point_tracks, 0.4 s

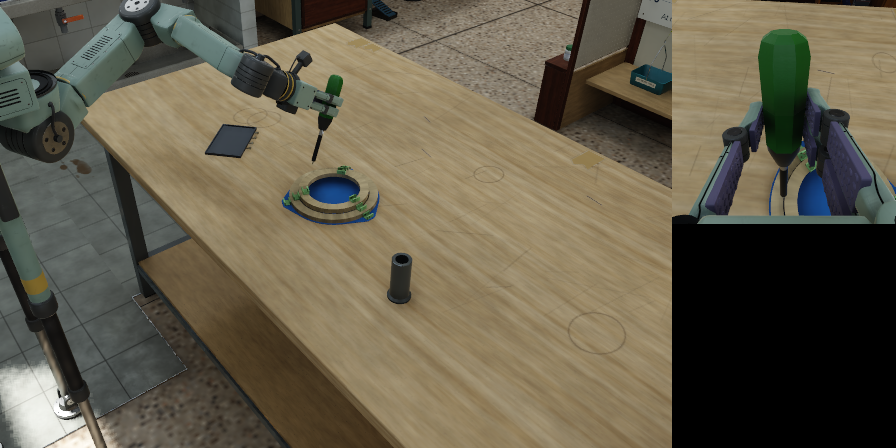R -20 -278 1530, 60 8 80, 69 45 -56, 33. Base. Camera 927, 0 -78 -62
0: (292.1, 89.4, 1.435)
1: (318.4, 97.7, 1.545)
2: (334.3, 105.8, 1.515)
base: (0.000, 0.000, 0.000)

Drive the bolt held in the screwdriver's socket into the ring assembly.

0: (290.4, 111.4, 1.419)
1: (323.2, 102.2, 1.512)
2: (335.6, 108.2, 1.490)
